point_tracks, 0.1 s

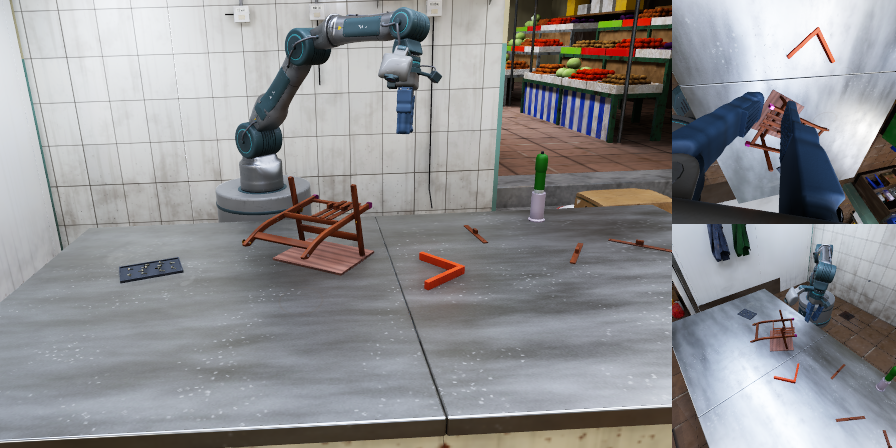R 168 -236 1345, -4 99 13, -27 11 -96, 26. Base. Camera 534, -3 -95 -32
0: (405.4, 78.9, 1.330)
1: (404.0, 128.8, 1.367)
2: (401.1, 127.8, 1.323)
base: (0.000, 0.000, 0.000)

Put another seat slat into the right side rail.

0: (423.6, 81.1, 1.351)
1: (422.1, 130.2, 1.388)
2: (421.5, 129.3, 1.343)
